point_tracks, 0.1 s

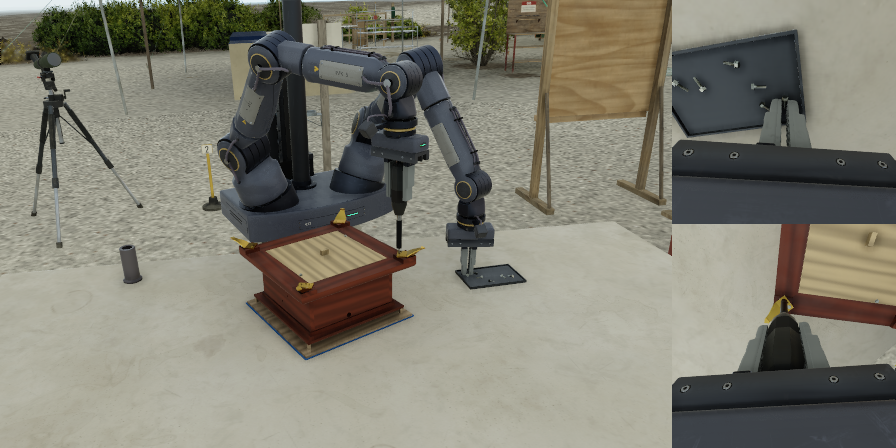R 129 -64 1137, 3 93 37, -72 -23 66, 31. L 333 115 1414, 3 92 39, -100 1 6, 5. Base. Camera 659, -3 -93 -37
0: (398.6, 133.2, 1.093)
1: (408.3, 193.9, 1.120)
2: (388.3, 189.0, 1.154)
10: (469.3, 224.9, 1.367)
11: (461.2, 268.3, 1.415)
12: (471.3, 268.3, 1.414)
base: (0.000, 0.000, 0.000)

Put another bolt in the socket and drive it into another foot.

0: (398.4, 133.7, 1.093)
1: (406.2, 193.9, 1.124)
2: (390.1, 189.9, 1.151)
10: (469.7, 225.5, 1.362)
11: (461.2, 269.2, 1.409)
12: (472.3, 269.1, 1.408)
